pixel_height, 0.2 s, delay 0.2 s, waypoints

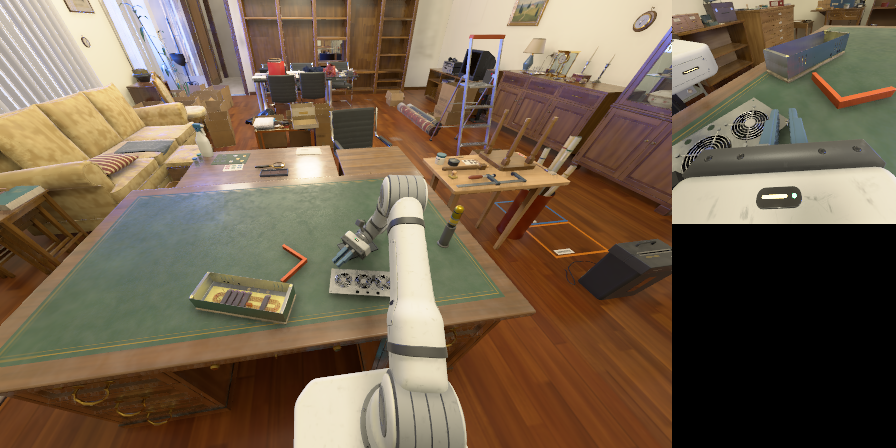R 6 657 529, -73 31 -61, -65 -2 76, 13. Base. Camera 709, 0 66 75, 100 0 0

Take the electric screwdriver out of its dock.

R352248102522500494540 B500500500
